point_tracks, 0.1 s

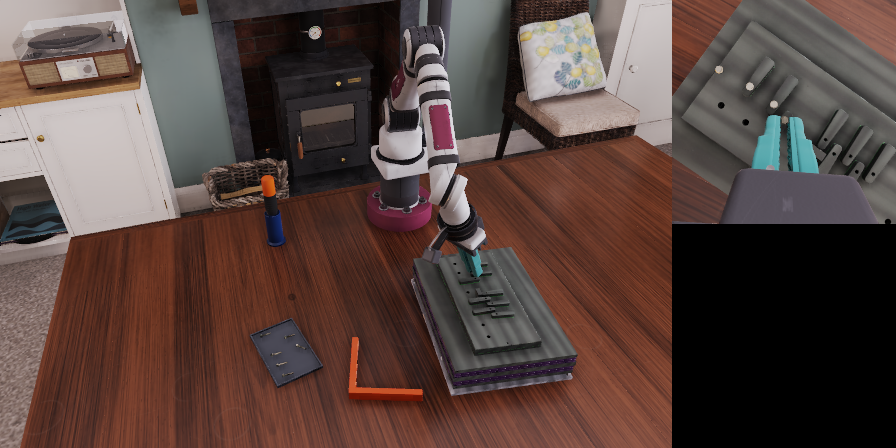R 273 88 1079, 36 59 72, 60 44 -67, 6. Camera 1604, -5 -81 -59
0: (461.0, 232.2, 0.993)
1: (467.7, 264.2, 1.088)
2: (477.9, 270.6, 1.071)

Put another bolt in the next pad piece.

0: (461.1, 233.9, 0.994)
1: (469.0, 266.5, 1.087)
2: (476.8, 271.5, 1.074)
